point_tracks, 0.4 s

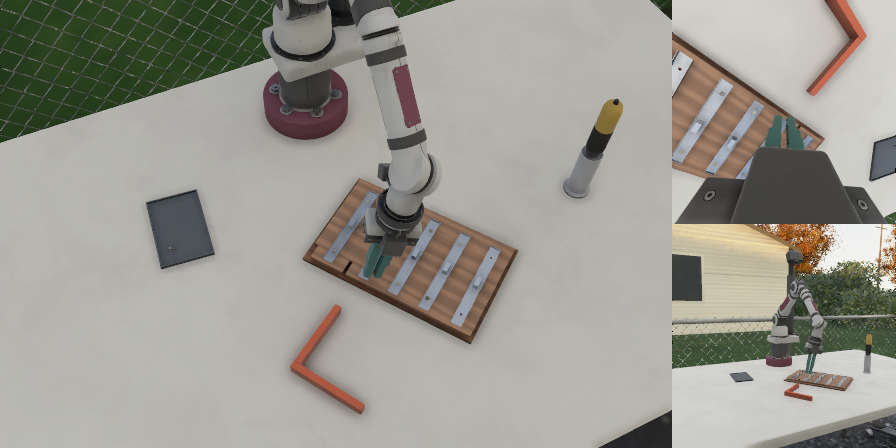R 61 75 1158, -19 60 78, -98 -7 -19, 7. Camera 1071, 0 -56 -83
0: (391.2, 225.1, 1.064)
1: (380.4, 269.3, 1.160)
2: (364.5, 268.3, 1.155)

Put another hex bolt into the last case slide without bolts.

0: (443.0, 244.2, 1.050)
1: (440.4, 288.7, 1.145)
2: (419.9, 281.6, 1.150)
